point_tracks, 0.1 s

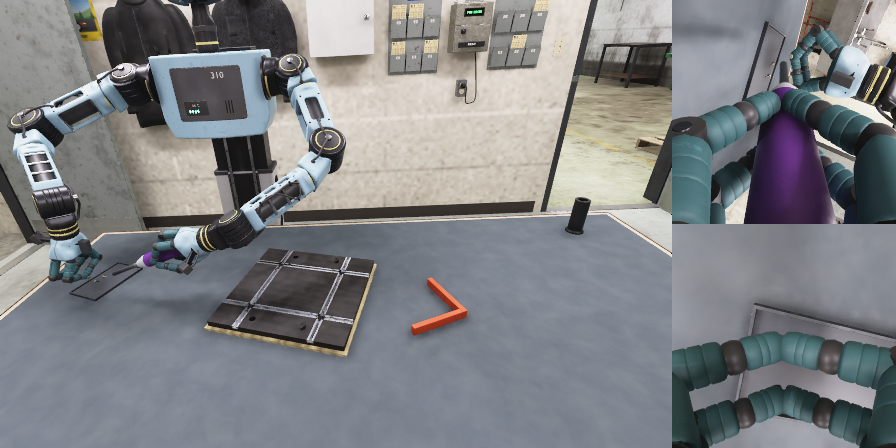R -661 143 915, -7 88 47, 11 -46 88, 0, tips 19 -6 108, 19 5 107, -19 5 108, -19 -5 108. L -419 77 843, -91 30 30, -42 -70 -58, 0, tips 21 7 128, 19 -10 129, -19 -11 130, -19 13 130. Base. Camera 548, -5 -89 -46
0: (66.2, 238.5, 0.858)
1: (76.8, 280.7, 0.906)
2: (82.6, 276.0, 0.923)
3: (0.019, -0.006, 0.108)
4: (0.019, 0.005, 0.107)
5: (-0.019, 0.005, 0.108)
6: (-0.019, -0.005, 0.108)
10: (199.3, 240.9, 0.807)
11: (156.5, 252.4, 0.837)
12: (162.5, 257.8, 0.849)
13: (0.021, 0.007, 0.128)
14: (0.019, -0.010, 0.129)
15: (-0.019, -0.011, 0.130)
16: (-0.019, 0.013, 0.130)
base: (0.000, 0.000, 0.000)

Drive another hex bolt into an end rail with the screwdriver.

0: (66.3, 238.5, 0.858)
1: (76.9, 280.6, 0.906)
2: (82.6, 276.0, 0.924)
3: (0.019, 0.000, 0.103)
4: (0.019, -0.004, 0.100)
5: (-0.019, -0.005, 0.100)
6: (-0.019, 0.005, 0.100)
10: (191.4, 251.2, 0.833)
11: (147.1, 258.7, 0.856)
12: (152.9, 262.9, 0.870)
13: (0.018, -0.003, 0.124)
14: (0.019, 0.009, 0.119)
15: (-0.019, 0.011, 0.118)
16: (-0.019, -0.010, 0.119)
